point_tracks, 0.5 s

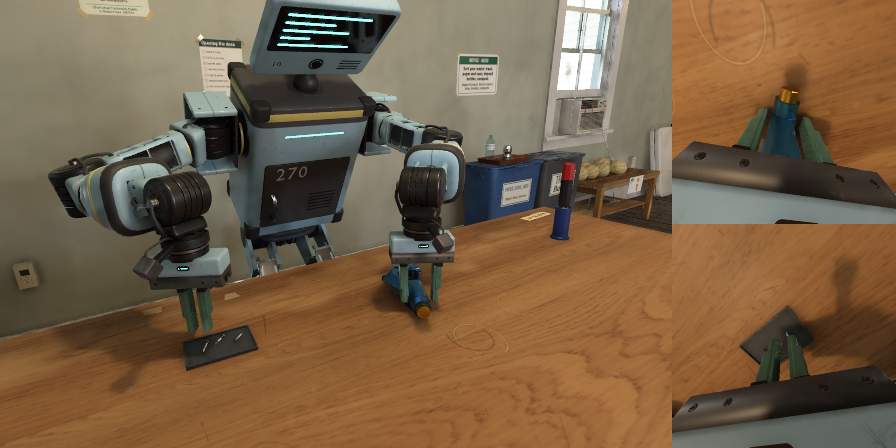R -219 160 613, 5 96 29, -100 4 3, 12. L 158 134 724, 4 96 29, -100 3 3, 46. Base. Camera 1143, -5 -95 -29
0: (187.0, 253.1, 0.578)
1: (208.9, 322.2, 0.613)
2: (189.1, 322.8, 0.614)
10: (420.1, 233.5, 0.689)
11: (400.8, 293.7, 0.725)
12: (435.6, 292.9, 0.723)
base: (0.000, 0.000, 0.000)

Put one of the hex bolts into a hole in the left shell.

0: (187.0, 253.0, 0.578)
1: (208.9, 322.1, 0.613)
2: (189.1, 322.7, 0.614)
10: (420.2, 215.1, 0.679)
11: (400.6, 277.0, 0.715)
12: (435.9, 276.2, 0.713)
